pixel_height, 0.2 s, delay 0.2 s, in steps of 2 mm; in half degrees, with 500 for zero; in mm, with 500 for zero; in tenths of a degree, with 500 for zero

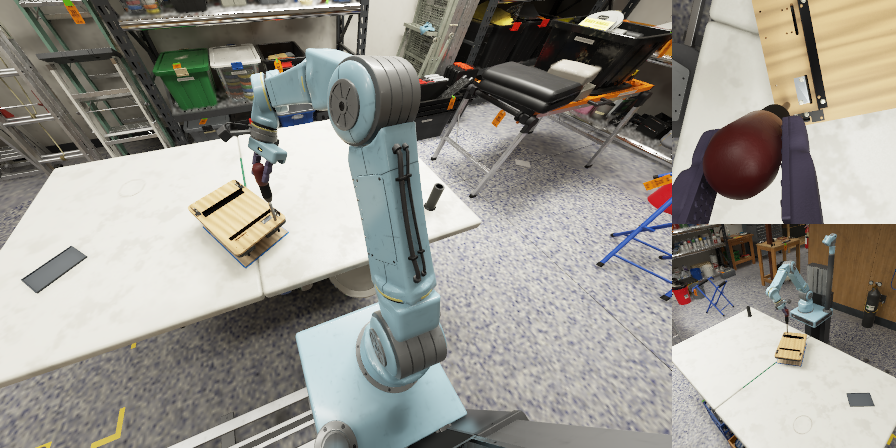R -215 386 490, -34 87 -35, -75 -2 66, 34. Base. Camera 684, 0 78 62, 100 0 0

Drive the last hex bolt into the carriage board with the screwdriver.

R255168152500500500491 B500500500
